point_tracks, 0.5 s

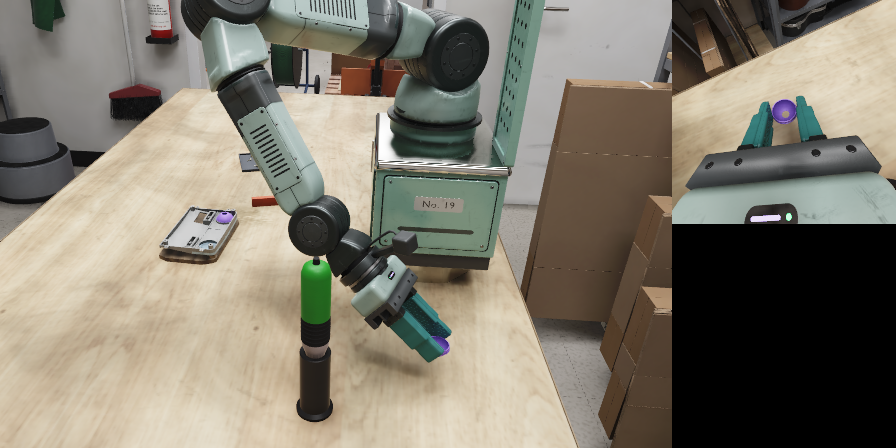R 135 160 773, 70 71 1, -39 40 -83, 35. Camera 563, 3 -88 -47
0: (372.1, 277.6, 0.772)
1: (438.6, 328.9, 0.795)
2: (428.6, 351.7, 0.750)

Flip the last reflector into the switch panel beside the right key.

0: (303.2, 246.3, 0.804)
1: (351.8, 315.7, 0.815)
2: (330.6, 329.2, 0.774)
